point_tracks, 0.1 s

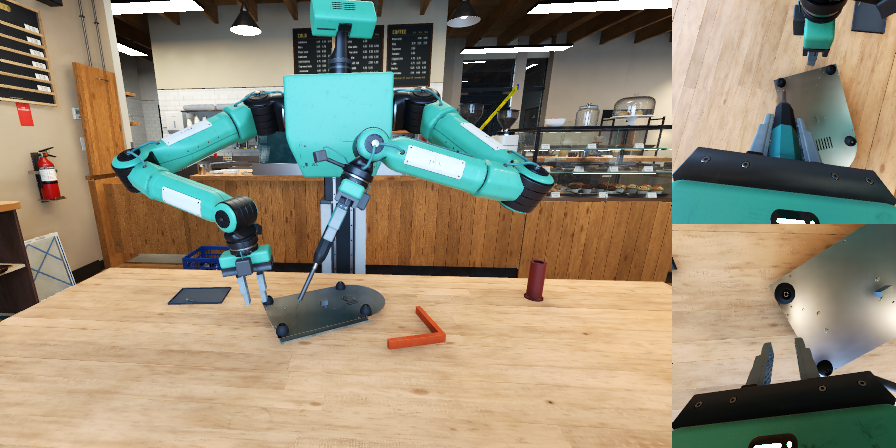R -192 175 773, 14 95 28, 99 -15 4, 29. L -14 22 706, -42 90 8, -1 -9 100, 28. Base. Camera 431, -1 -97 -24
0: (243.9, 249.8, 0.740)
1: (244.6, 298.0, 0.772)
2: (265.0, 294.6, 0.774)
10: (352.1, 182.8, 0.697)
11: (328.8, 231.8, 0.730)
12: (328.7, 234.4, 0.682)
base: (0.000, 0.000, 0.000)

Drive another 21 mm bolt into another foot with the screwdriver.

0: (235.5, 247.3, 0.753)
1: (235.8, 296.3, 0.778)
2: (256.0, 290.2, 0.796)
10: (332.5, 176.6, 0.677)
11: (315.4, 229.7, 0.702)
12: (314.6, 231.1, 0.682)
base: (0.000, 0.000, -0.001)
